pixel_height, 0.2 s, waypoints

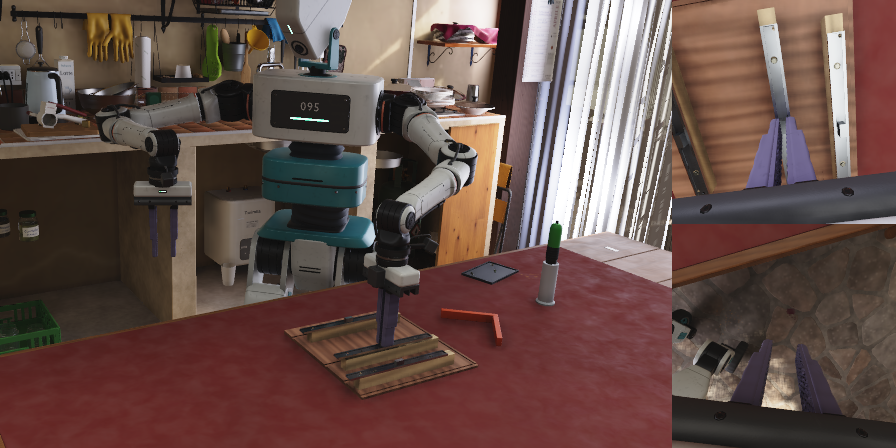R -377 587 1626, 0 100 -1, -98 0 -19, 30. L 135 649 1340, -1 100 0, 52 0 -85, 7. Base. Camera 702, 2 29 96, 100 -5 0

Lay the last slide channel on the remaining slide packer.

L384338051500500500493 B500500500
